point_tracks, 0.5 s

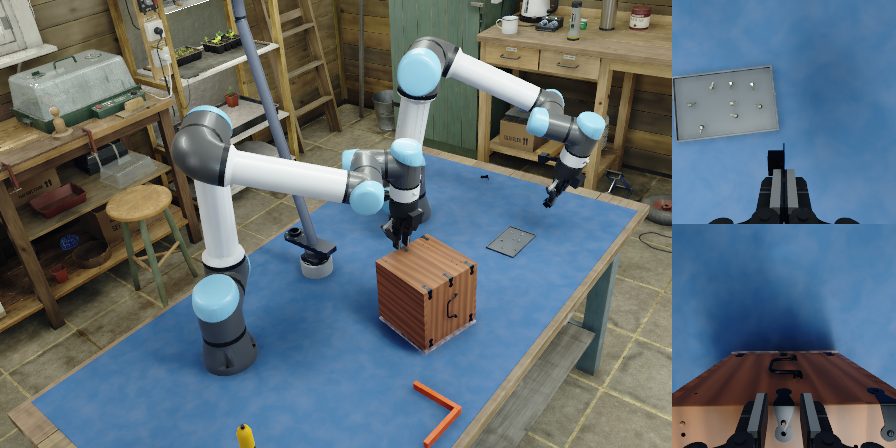R 176 42 1674, 2 78 63, 81 -38 44, 22. L 663 -83 1903, -11 68 72, 76 -41 51, 0. Camera 1183, -10 -84 -54
0: (402.8, 202.8, 1.598)
1: (394.6, 241.6, 1.665)
2: (406.7, 235.5, 1.683)
10: (567.7, 166.6, 1.816)
11: (554.5, 194.6, 1.908)
12: (550.6, 197.2, 1.898)

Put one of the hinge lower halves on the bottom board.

0: (404.9, 192.3, 1.587)
1: (397.3, 232.3, 1.652)
2: (410.9, 224.8, 1.673)
10: (559.7, 169.8, 1.729)
11: (533.9, 193.0, 1.825)
12: (529.1, 193.3, 1.815)
